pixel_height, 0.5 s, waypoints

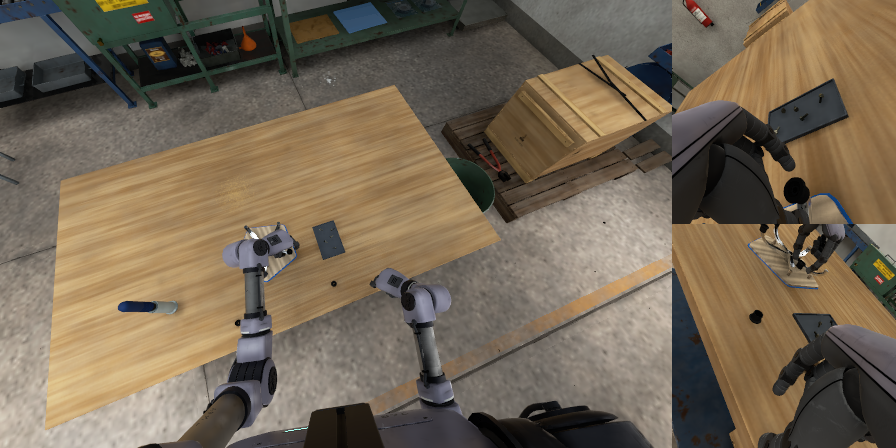R 163 829 77, 0 100 0, -84 0 54, 21, tips 15 21 125, 23 71 126, 5 44 74, -11 40 66, -27 38 60. L -177 822 214, 5 100 5, -80 7 -60, 22, tips 15 -21 124, 23 -71 126, 5 -44 74, -11 -40 66, -27 -38 59. Base. Camera 890, 0 93 36, 100 0 0

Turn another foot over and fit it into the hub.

R380287062500500500501t500500500i500500500m500500500r500500500l500500500 L286246106485485481502t500502500i500498500m500500500r500500500l500500500
